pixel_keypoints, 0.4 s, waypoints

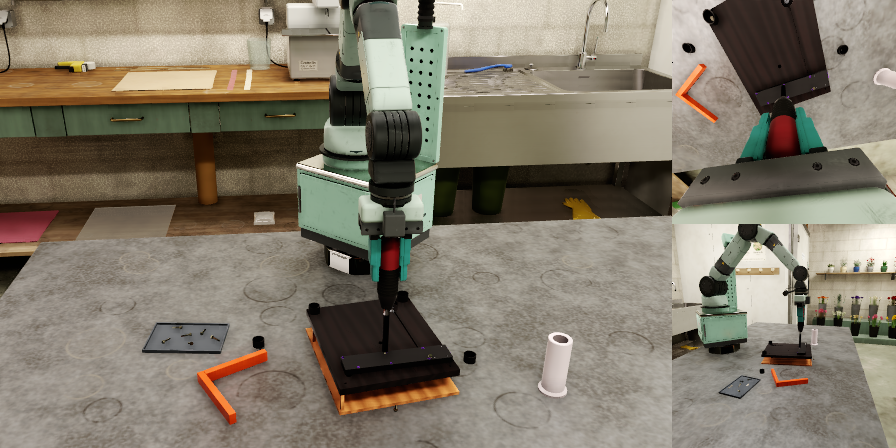R 84 76 1044, 0 93 37, 100 -3 7, 34. Camera 712, 0 -92 -40

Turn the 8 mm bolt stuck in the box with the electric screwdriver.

R553463500545568501557568499
